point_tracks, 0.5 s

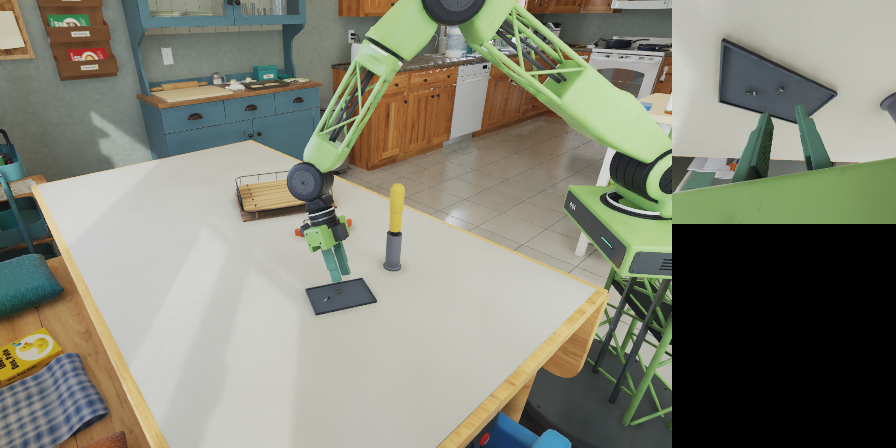R 15 128 956, 30 94 15, 52 -29 80, 30. Base. Camera 600, -1 -89 -47
0: (326.0, 229.5, 0.939)
1: (335.7, 281.8, 0.936)
2: (346.5, 273.4, 0.976)
base: (0.000, 0.000, 0.000)

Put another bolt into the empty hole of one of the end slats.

0: (325.2, 228.9, 0.964)
1: (333.5, 280.3, 0.939)
2: (349.4, 274.2, 0.970)
